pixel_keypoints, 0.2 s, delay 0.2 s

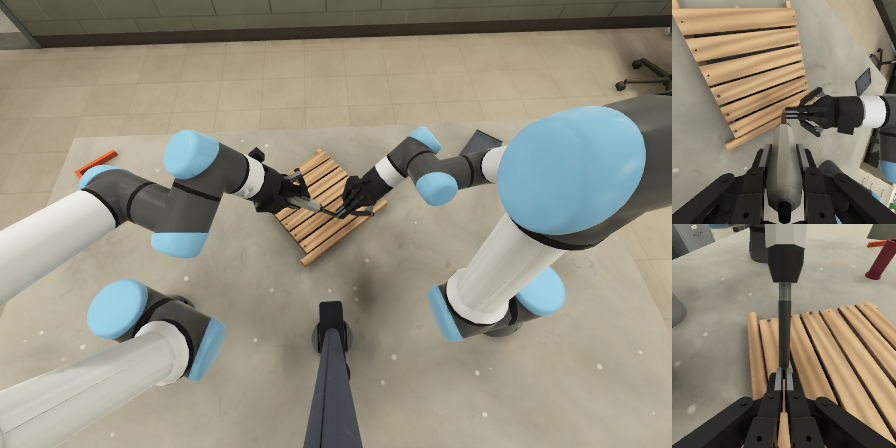R 21 -35 873, -69 58 43, -43 -81 40, 2. L -88 -57 719, 49 17 86, 78 -52 -34, 27. Camera 844, 0 -45 -89

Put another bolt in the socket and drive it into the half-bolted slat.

R539438500507482501506477498 L424439500466455503455469497
